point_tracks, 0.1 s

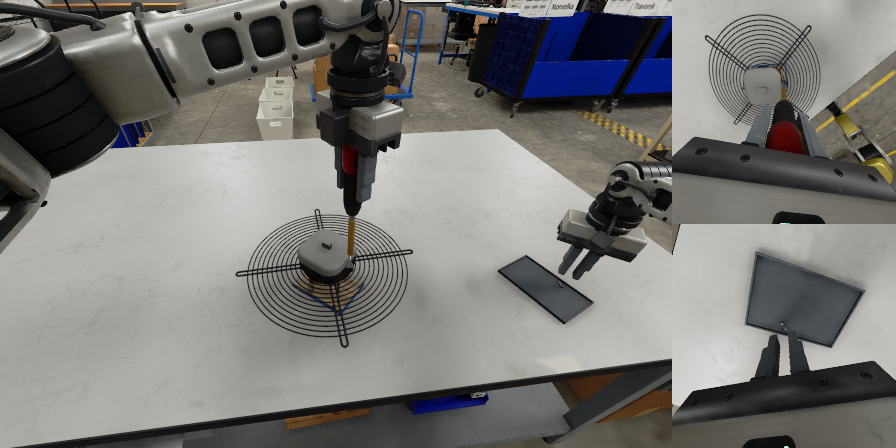R 476 93 590, 0 77 64, -85 -34 41, 14. L 25 -55 423, 0 77 64, 60 51 -61, 35. Base. Head 0 40. Camera 1255, 0 -77 -64
0: (605.1, 223.4, 0.514)
1: (579.9, 272.5, 0.584)
2: (560.3, 265.8, 0.597)
10: (356.0, 98.6, 0.346)
11: (365.1, 193.2, 0.406)
12: (340.9, 177.0, 0.439)
base: (0.000, 0.000, 0.000)
head: (0.000, 0.697)

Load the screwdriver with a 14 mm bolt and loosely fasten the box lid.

0: (605.2, 223.4, 0.514)
1: (580.0, 272.5, 0.583)
2: (560.4, 265.8, 0.597)
10: (357.0, 104.9, 0.351)
11: (363.5, 195.8, 0.414)
12: (343.9, 182.5, 0.441)
head: (-0.002, 0.697)
